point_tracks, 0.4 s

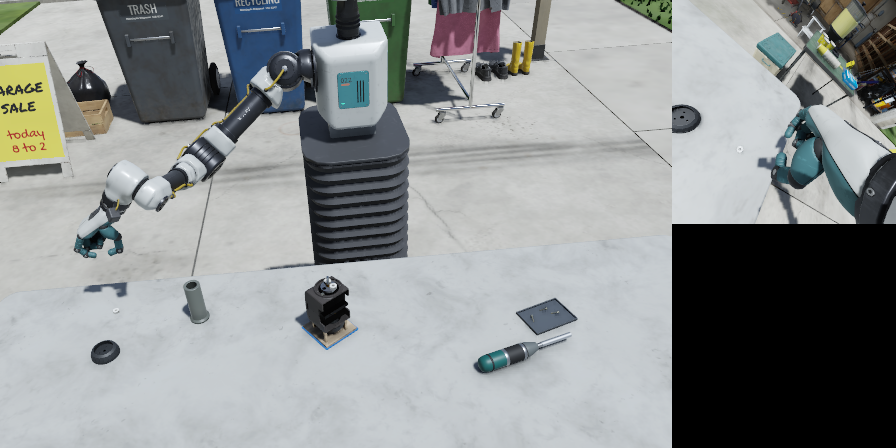R -562 80 1396, 6 81 58, -99 13 -7, 15, tips 17 26 106, 17 68 108, 6 44 74, -10 40 66, -22 39 60. Base. Camera 1750, -6 -81 -58
0: (87.5, 215.3, 1.327)
1: (110.3, 254.9, 1.398)
2: (95.8, 256.8, 1.395)
3: (0.017, 0.026, 0.106)
4: (0.017, 0.068, 0.108)
5: (0.006, 0.044, 0.074)
6: (-0.010, 0.040, 0.066)
7: (-0.022, 0.039, 0.060)
base: (0.000, 0.000, 0.000)

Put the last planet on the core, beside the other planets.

0: (103.3, 252.2, 1.339)
1: (124.7, 289.1, 1.412)
2: (110.1, 292.7, 1.404)
